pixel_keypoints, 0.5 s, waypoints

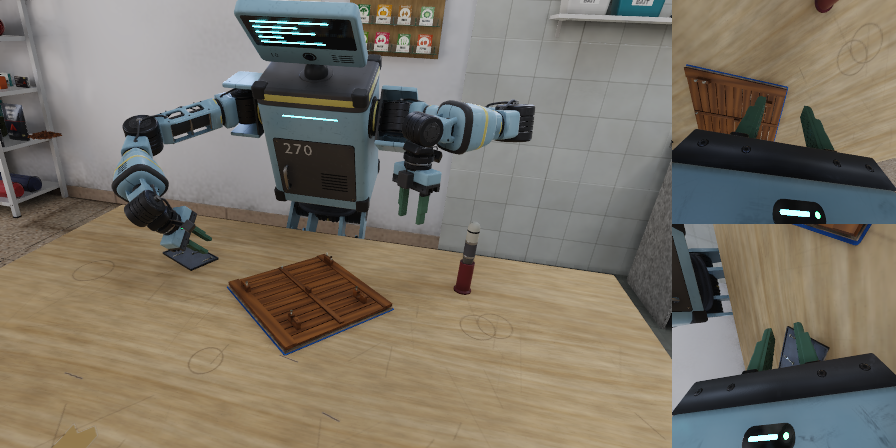R -368 57 1209, 47 45 76, -15 89 -44, 28. L 183 -22 1048, -5 91 40, 58 36 -74, 50. Base. Camera 646, 4 -91 -41

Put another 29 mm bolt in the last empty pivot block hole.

R329497528360513531363531526 B500500500
